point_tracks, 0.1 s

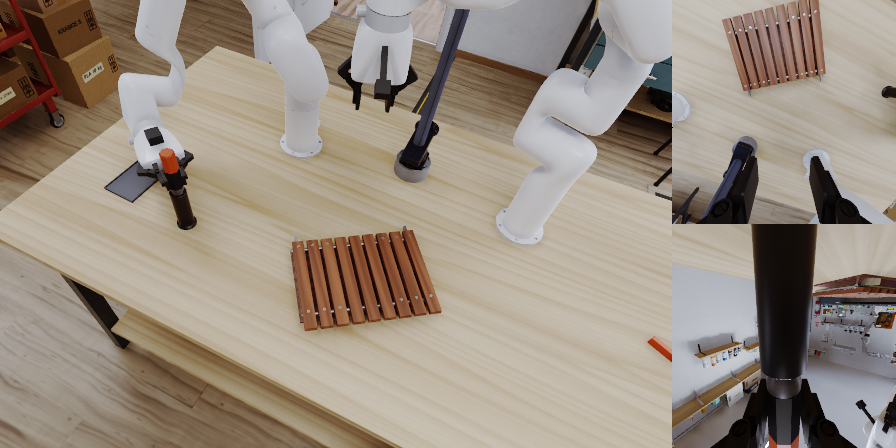R -372 -107 995, 53 68 -51, 85 -37 38, 30. L 73 -244 845, -8 62 78, -100 -7 -5, 52. Camera 887, 8 -62 -78
0: (154.9, 144.9, 1.057)
1: (160.5, 179.4, 0.986)
2: (182.4, 172.2, 1.005)
10: (382.8, 37.8, 0.751)
11: (354.1, 95.1, 0.844)
12: (390.9, 98.1, 0.847)

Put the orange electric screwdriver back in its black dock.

0: (155.1, 145.6, 1.059)
1: (167.4, 177.8, 0.993)
2: (176.1, 175.0, 1.001)
10: (382.7, 37.8, 0.751)
11: (354.1, 95.1, 0.844)
12: (390.9, 98.2, 0.847)
